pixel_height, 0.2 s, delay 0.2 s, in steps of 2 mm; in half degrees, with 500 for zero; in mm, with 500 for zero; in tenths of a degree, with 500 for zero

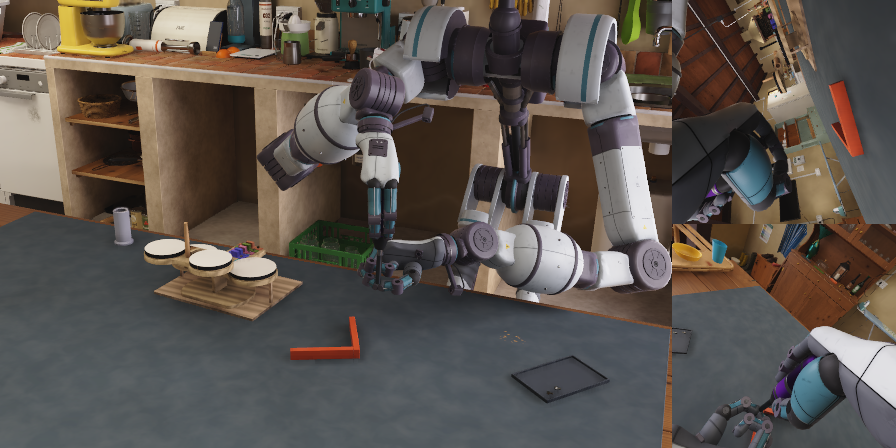R 88 534 1350, 0 100 0, -11 0 -99, 24, tips 21 36 153, 33 80 154, 9 82 154. L 82 656 1344, -43 13 -89, 89 20 -40, 0, tips 24 -51 133, 28 -65 135, 9 -55 82. Base. Camera 1547, 0 37 93, 100 0 0

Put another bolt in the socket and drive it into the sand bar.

R381212518500500500485t502528490i498490497m499484494 L377286445500500500501t501497498i501503498m500500500 B500500500
